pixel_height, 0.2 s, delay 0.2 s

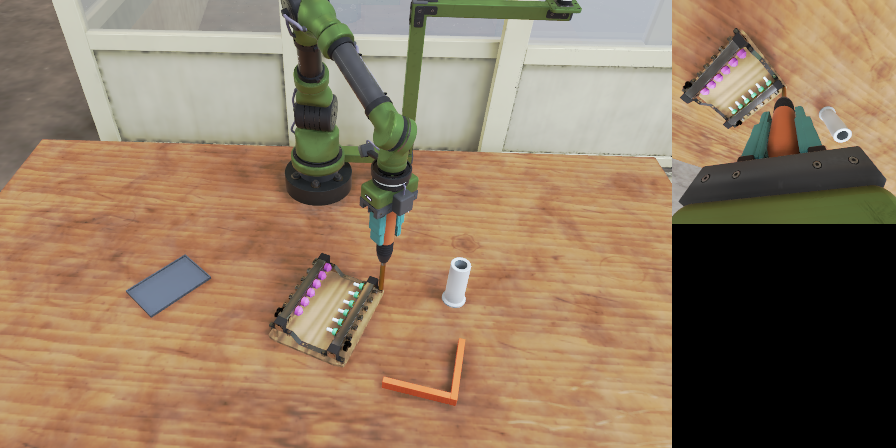R 91 707 749, -1 100 0, 80 1 60, 32. Camera 884, 0 68 74, 100 0 0

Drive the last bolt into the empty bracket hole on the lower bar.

R385232173500500499483
